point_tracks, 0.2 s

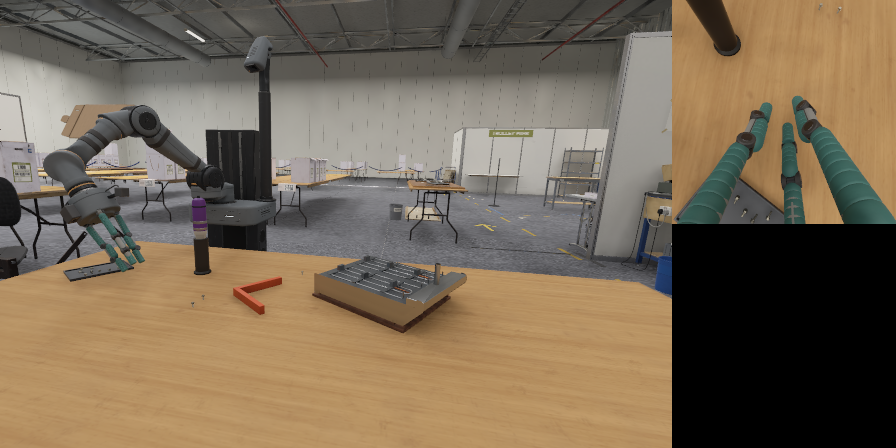R -535 97 834, 54 84 4, 51 -29 -81, 34. Base. Camera 1086, 2 -98 -19
0: (104.0, 221.7, 0.829)
1: (130.3, 262.2, 0.856)
2: (130.1, 258.2, 0.813)
base: (0.000, 0.000, 0.000)

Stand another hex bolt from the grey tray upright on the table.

0: (98.5, 217.6, 0.840)
1: (121.6, 258.7, 0.872)
2: (119.5, 257.4, 0.825)
